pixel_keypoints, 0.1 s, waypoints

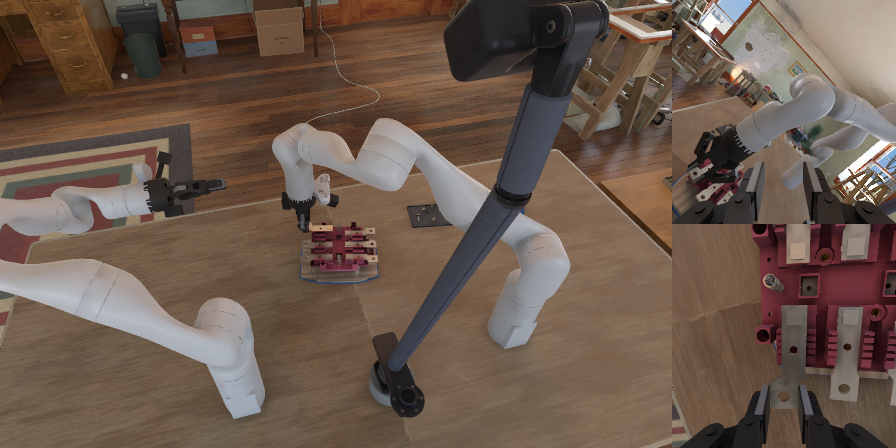R -87 -5 1248, 2 57 82, 0 82 -57, 23. L -280 -89 1017, 97 -19 16, 16 -2 -99, 34. Camera 989, -1 -70 -71

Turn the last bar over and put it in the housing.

R465460505469492503468506507 L326455500
